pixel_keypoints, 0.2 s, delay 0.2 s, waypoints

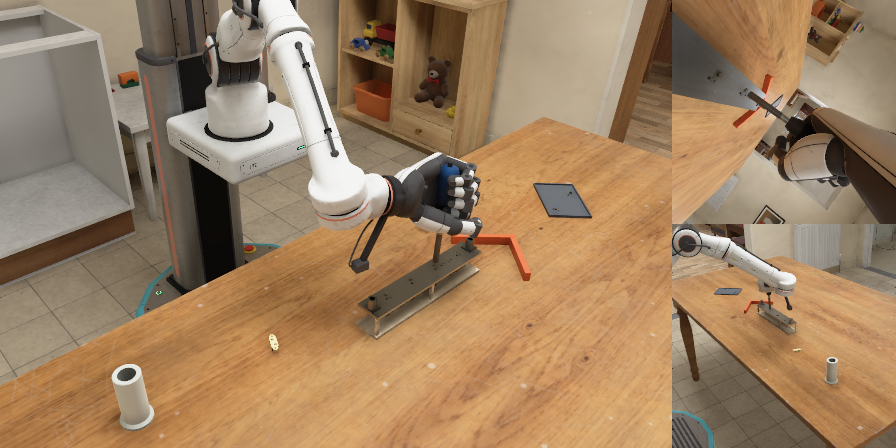R 270 -11 1022, 97 24 -5, 14 -39 91, 0, tips 49 92 145, 29 60 90, 8 55 92, -13 51 85, -31 49 80. Base. Camera 717, 1 -84 -55

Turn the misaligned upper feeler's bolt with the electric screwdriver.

R588459504654500484655495483t499501500i500506494m499510494r499510494l500506492 B500500500
